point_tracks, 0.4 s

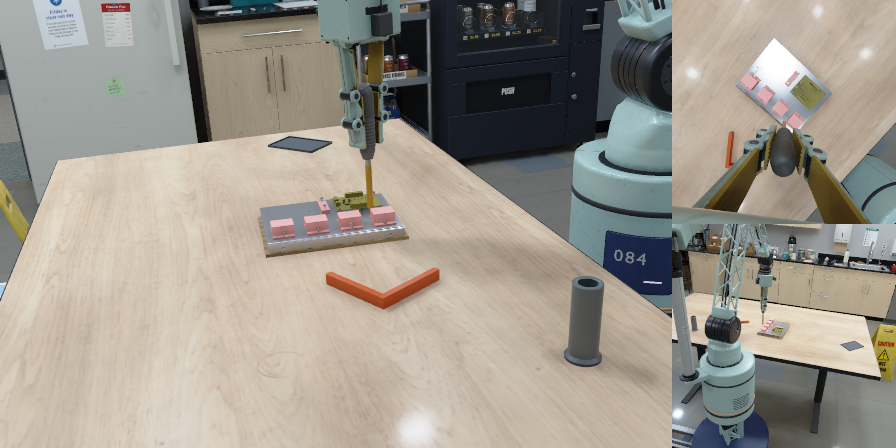R 53 -163 1299, 7 92 37, 72 -30 62, 31. Base. Camera 550, -6 -92 -38
0: (361.2, 62.2, 1.254)
1: (354.7, 133.9, 1.283)
2: (374.7, 127.4, 1.315)
base: (0.000, 0.000, 0.000)

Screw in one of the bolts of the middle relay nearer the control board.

0: (342.8, 71.2, 1.250)
1: (342.6, 140.7, 1.290)
2: (351.0, 138.0, 1.302)
